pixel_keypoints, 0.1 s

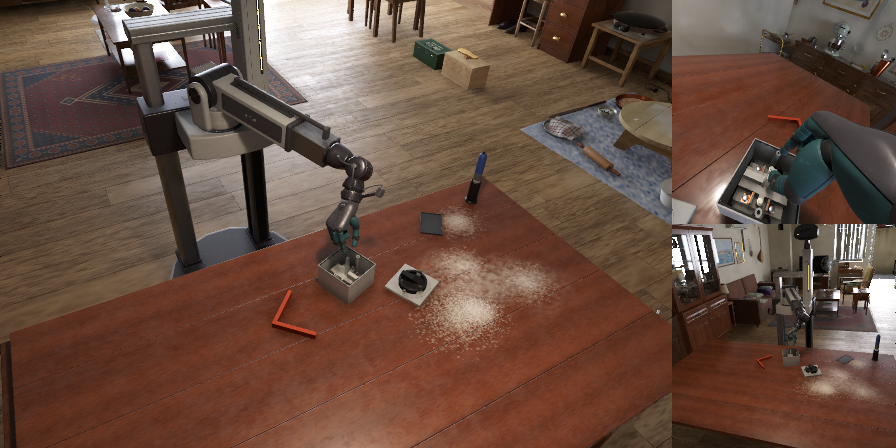R 38 67 1445, 20 86 46, -71 45 -54, 11, tips 15 26 121, 15 69 123, 6 36 87, -9 31 78, -18 32 71. Base. Camera 1919, 3 -75 -66

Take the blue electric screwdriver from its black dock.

R504475494514526493509531496t500500500i500499500m500500499r500500499l500500500 B500500500
